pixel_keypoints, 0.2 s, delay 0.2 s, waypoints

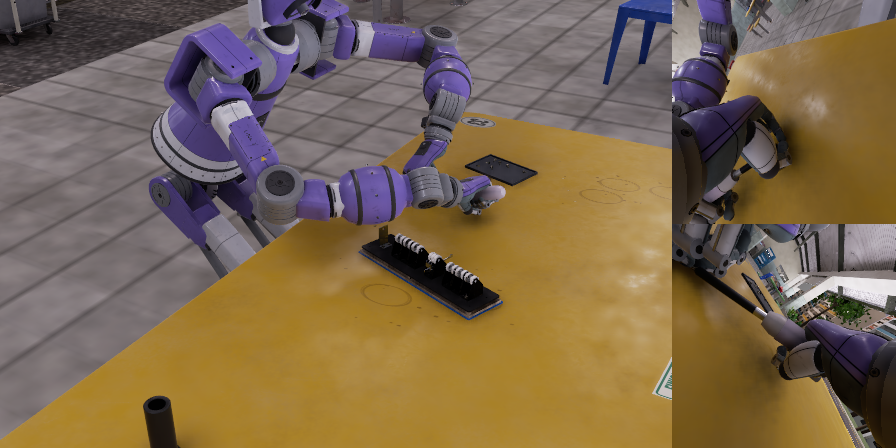R 332 -18 1885, 58 67 46, 49 -74 46, 0, tips 35 65 102, 20 40 65, 5 40 65, -10 38 59. L 204 -53 1984, 21 95 24, 79 -31 52, 0, tips 18 -41 106, 19 -54 107, 7 -45 63, -10 -43 56. Base. Camera 905, -3 -88 -48

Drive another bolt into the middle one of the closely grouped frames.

R622430501648492501652482501t500501500i501506493m501507494r499506496 L577390500590463500584467500t500496498i500503499m500500501r500500500 B500500500
